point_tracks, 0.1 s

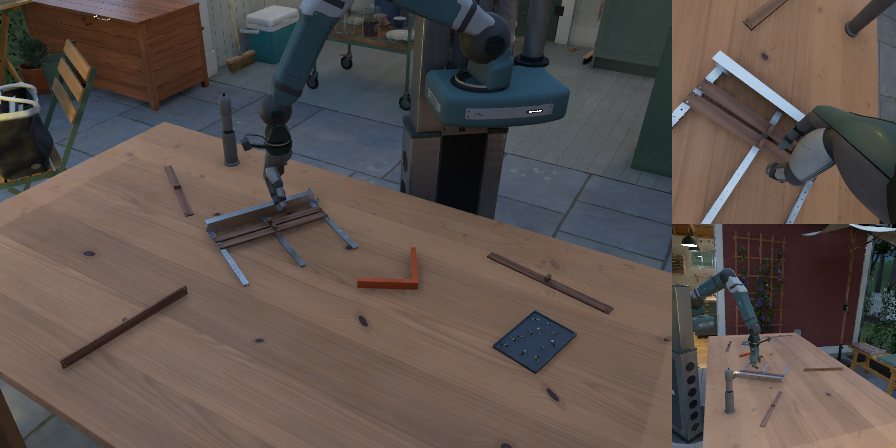R -134 -45 1531, 24 97 -2, -28 9 96, 14, tips 15 26 124, 15 67 125, 6 43 74. Base. Camera 880, -1 -83 -55
0: (268.3, 156.7, 1.534)
1: (281.4, 203.5, 1.514)
2: (278.6, 205.2, 1.547)
3: (0.015, 0.026, 0.124)
4: (0.015, 0.067, 0.125)
5: (0.006, 0.043, 0.074)
base: (0.000, 0.000, 0.000)

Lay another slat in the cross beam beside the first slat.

0: (269.6, 156.8, 1.534)
1: (280.0, 204.1, 1.512)
2: (279.5, 205.4, 1.547)
